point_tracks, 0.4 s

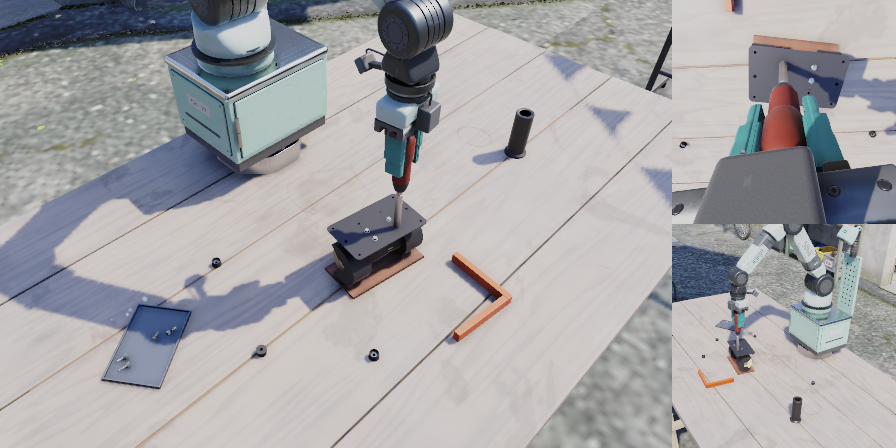R 102 -99 895, 1 70 71, -61 57 -55, 34. Camera 814, -1 -71 -71
0: (407.6, 92.2, 0.810)
1: (410.6, 150.5, 0.910)
2: (391.5, 168.3, 0.880)

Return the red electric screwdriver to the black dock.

0: (407.8, 88.5, 0.808)
1: (404.9, 153.2, 0.898)
2: (397.9, 159.7, 0.887)
